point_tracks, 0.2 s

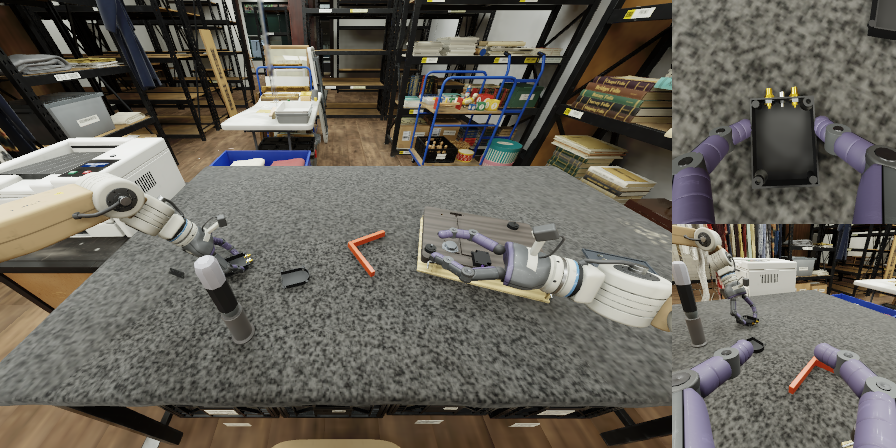R 201 41 421, -86 -24 45, 50 -54 67, 52, tips 0 -35 146, 0 34 146. L -276 103 626, 43 52 74, 50 55 -67, 48, tips 0 32 146, 0 -33 146. Base. Head 0 39. Camera 1257, 0 -78 -63
0: (520.9, 265.7, 0.366)
1: (438.2, 257.4, 0.396)
2: (445.3, 234.0, 0.445)
3: (0.000, -0.035, 0.146)
4: (0.000, 0.034, 0.146)
10: (198.0, 240.3, 0.537)
11: (238.6, 268.4, 0.603)
12: (233.7, 252.2, 0.649)
13: (0.000, 0.032, 0.146)
14: (0.000, -0.033, 0.146)
base: (0.000, 0.000, 0.000)
head: (-0.002, 0.678)

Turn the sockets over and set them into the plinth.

0: (521.0, 265.7, 0.366)
1: (438.2, 257.5, 0.396)
2: (445.3, 234.0, 0.445)
10: (194.7, 233.8, 0.524)
11: (235.9, 261.3, 0.595)
12: (232.2, 248.7, 0.631)
13: (0.000, 0.010, 0.139)
14: (0.000, 0.001, 0.135)
